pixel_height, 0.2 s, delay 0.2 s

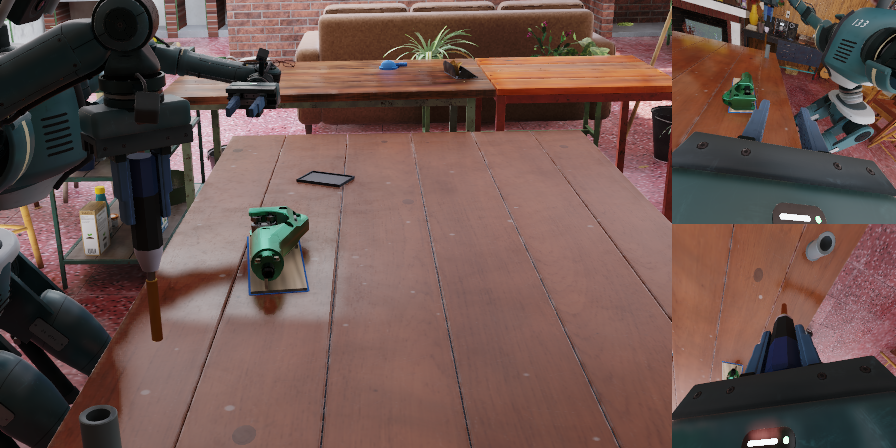R -222 309 923, 0 100 0, -82 0 -57, 32. L -211 393 1809, -19 14 -97, -98 0 20, 40. Base. Camera 591, -1 34 94, 100 2 0

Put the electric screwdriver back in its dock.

R103228293499534500468 L240110198
